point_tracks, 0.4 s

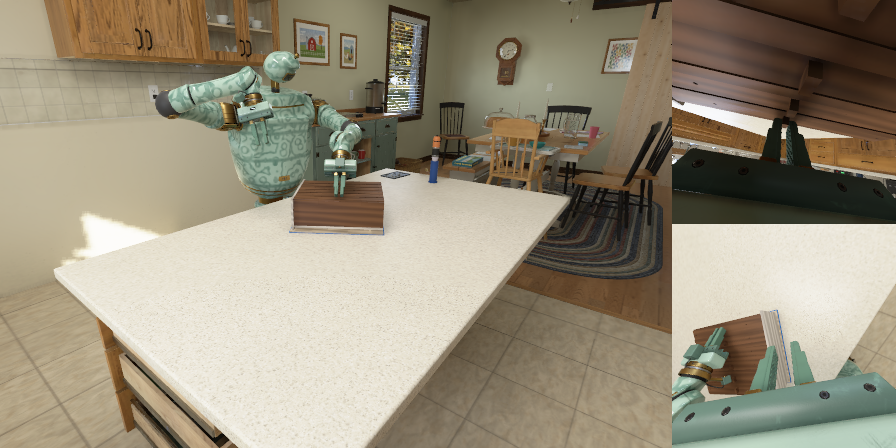R -254 -285 1291, 21 98 4, -97 21 12, 20. L 11 -107 1279, -5 91 -41, 100 3 -7, 8. Base. Camera 1240, 0 -94 -35
0: (253.2, 105.5, 1.286)
1: (266.5, 138.6, 1.288)
2: (255.6, 141.3, 1.293)
10: (339.9, 162.0, 1.328)
11: (342.3, 191.8, 1.278)
12: (333.9, 191.6, 1.279)
base: (0.000, 0.000, 0.000)

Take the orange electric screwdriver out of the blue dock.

0: (253.2, 105.5, 1.285)
1: (266.5, 138.7, 1.288)
2: (255.6, 141.4, 1.293)
10: (339.8, 161.2, 1.327)
11: (344.0, 191.1, 1.276)
12: (332.1, 190.8, 1.279)
